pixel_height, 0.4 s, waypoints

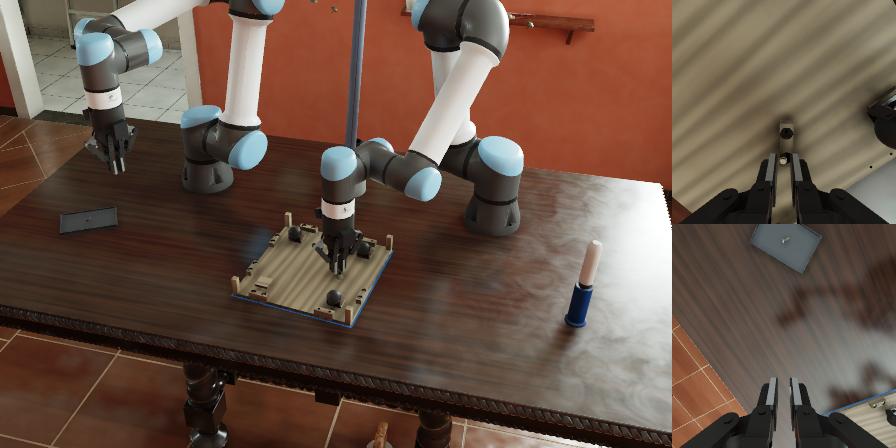R -508 799 1431, 0 100 0, 70 0 71, 11. L 10 1019 1339, 0 100 0, 87 0 49, 12. Camera 1075, 0 56 83, 100 -1 0

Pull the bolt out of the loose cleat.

R115161276500500500500 L337263053500500500501
